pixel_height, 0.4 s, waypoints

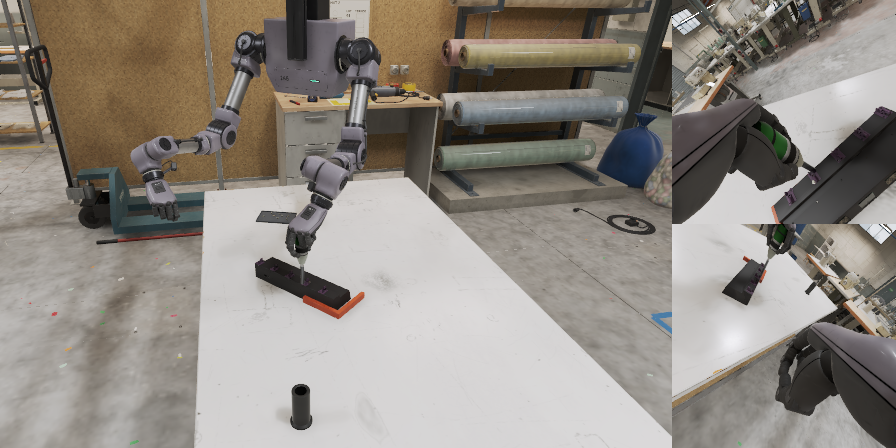R -525 687 1364, 0 100 0, 61 0 -79, 0, tips 15 41 108, 21 49 109, 5 44 70, -11 41 62, -27 38 56. L -86 664 1151, 0 100 1, 73 0 68, 29, tips 14 -25 124, 22 -68 125, 5 -68 125, -12 -43 56, -28 -40 51. Base. Camera 831, 1 45 89, 100 -2 0

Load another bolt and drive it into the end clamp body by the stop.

R170220144t501501499i500499500m500500500r500500500l500500500 L300249166501500500485t505465486i499519494m499518493r500500500l500500500 B500500500
